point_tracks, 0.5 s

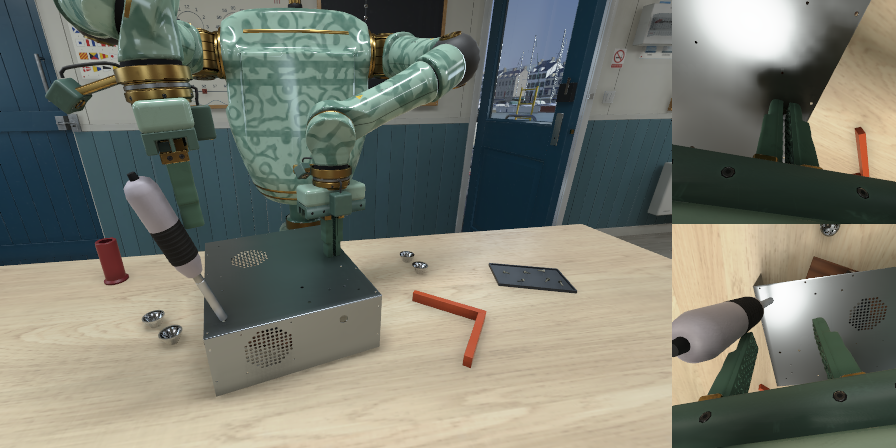R -173 -18 375, 8 92 38, -44 -31 84, 54. L -7 46 575, 1 94 35, 89 -16 42, 5. Base. Camera 364, -1 -94 -35
0: (161.1, 100.4, 0.330)
1: (191.5, 217.0, 0.344)
2: (188.6, 200.2, 0.406)
10: (330.2, 183.7, 0.534)
11: (337.0, 246.6, 0.581)
12: (325.0, 249.3, 0.570)
base: (0.000, 0.000, 0.000)

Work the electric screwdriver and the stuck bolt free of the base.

0: (155.1, 102.1, 0.313)
1: (177.0, 226.3, 0.328)
2: (199.2, 202.3, 0.395)
10: (330.9, 189.7, 0.537)
11: (337.4, 251.7, 0.584)
12: (326.2, 254.3, 0.574)
